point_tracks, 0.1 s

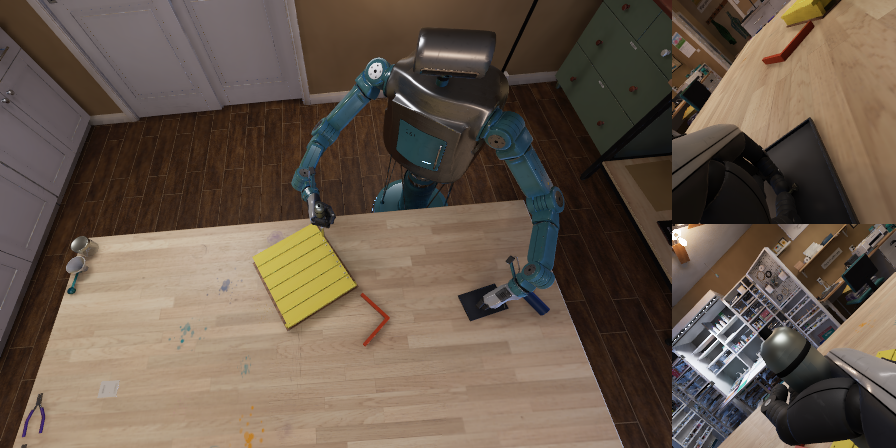R 7 -7 1029, 90 38 -21, -43 83 -35, 0, tips 35 64 103, 20 38 68, 6 37 67. L 535 289 1121, 1 48 88, 87 -44 24, 0, tips 18 -40 105, 19 -54 106, 7 -45 63. Base. Camera 1157, -6 -45 -89
0: (305.4, 207.6, 1.054)
1: (338.4, 218.5, 1.032)
2: (335.9, 223.5, 1.025)
3: (0.035, 0.064, 0.103)
4: (0.020, 0.038, 0.068)
5: (0.006, 0.037, 0.067)
10: (497.7, 293.3, 1.016)
11: (484.7, 301.2, 1.123)
12: (480.5, 304.0, 1.119)
13: (0.018, -0.040, 0.105)
14: (0.019, -0.054, 0.106)
15: (0.007, -0.045, 0.063)
base: (0.000, 0.000, 0.000)

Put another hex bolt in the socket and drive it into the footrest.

0: (308.8, 206.9, 1.054)
1: (342.5, 215.6, 1.032)
2: (340.3, 220.6, 1.024)
3: (0.034, 0.065, 0.102)
4: (0.022, 0.046, 0.058)
5: (0.006, 0.046, 0.056)
10: (498.9, 292.5, 1.007)
11: (485.7, 300.5, 1.115)
12: (481.5, 303.3, 1.110)
13: (0.018, -0.043, 0.104)
14: (0.019, -0.052, 0.106)
